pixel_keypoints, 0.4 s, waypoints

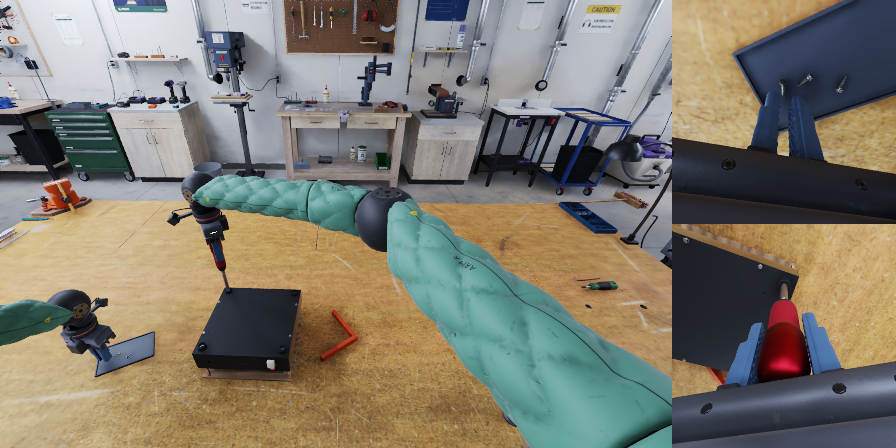R -349 86 858, 0 84 54, -50 -47 73, 35. L -677 384 844, -1 84 54, 99 10 -13, 11. Camera 1576, 1 -84 -54

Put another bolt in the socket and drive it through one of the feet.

R372491498383549503380536494 L250656500273696500264694500
